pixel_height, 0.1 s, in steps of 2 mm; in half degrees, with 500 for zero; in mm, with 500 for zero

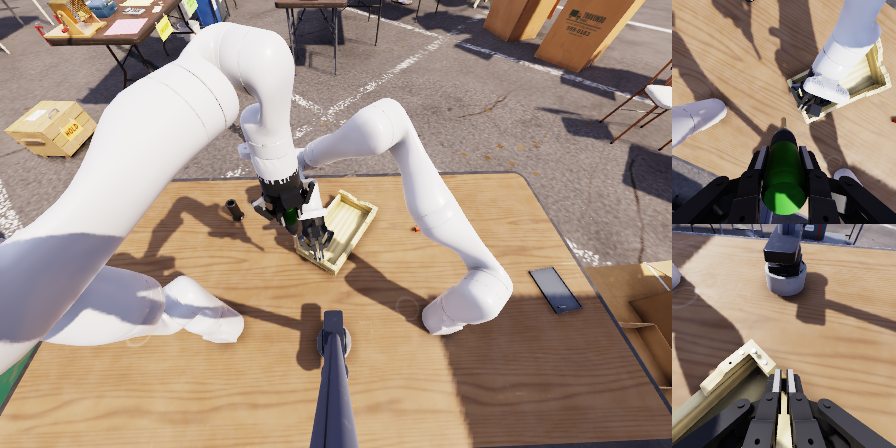R -58 733 354, 15 72 -68, -98 0 -21, 5. L -107 445 316, -1 100 -1, 85 1 53, 33. Camera 1573, 0 84 54, 100 0 0

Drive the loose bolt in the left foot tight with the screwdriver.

R318253418500500500502 L303219551501477499490
